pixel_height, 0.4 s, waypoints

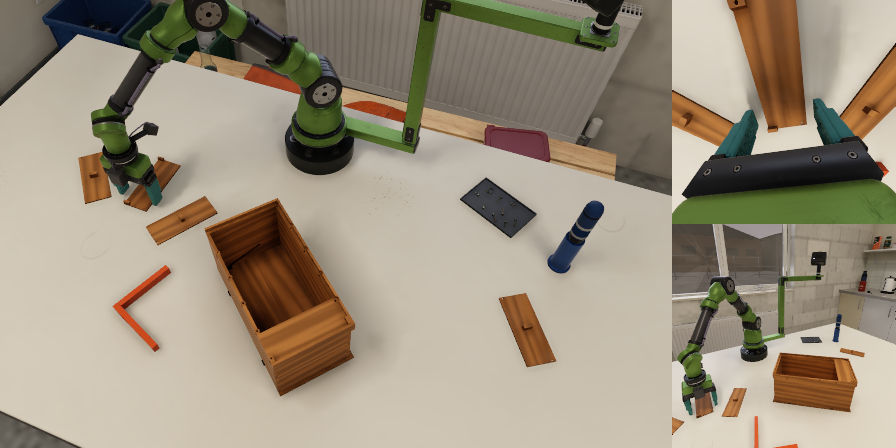R -443 992 788, 0 100 0, 93 0 -36, 78. Camera 1014, 1 82 58, 100 -1 0

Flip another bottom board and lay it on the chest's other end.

R148179026500500500500
